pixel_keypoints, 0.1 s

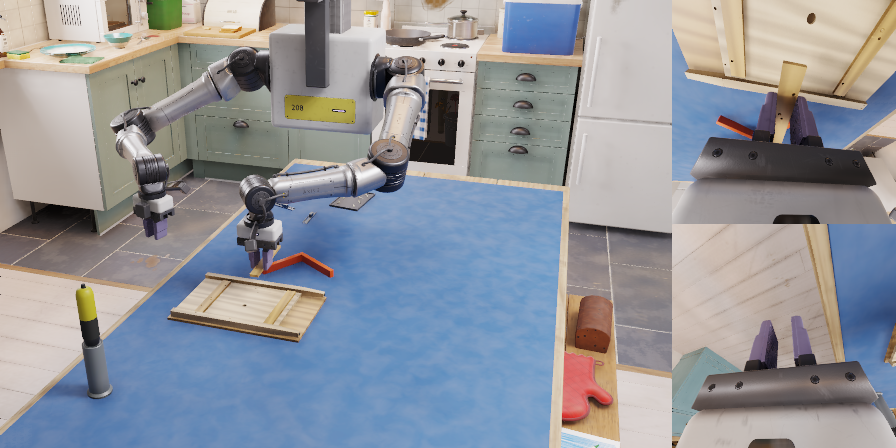R -470 21 1901, 0 91 41, 86 21 -47, 21. L -176 89 1717, 1 90 44, -96 -11 25, 20. Base. Camera 877, 0 -91 -41

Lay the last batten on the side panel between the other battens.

R316447501315508501326513501 L422486501421554499429555502 B547499494
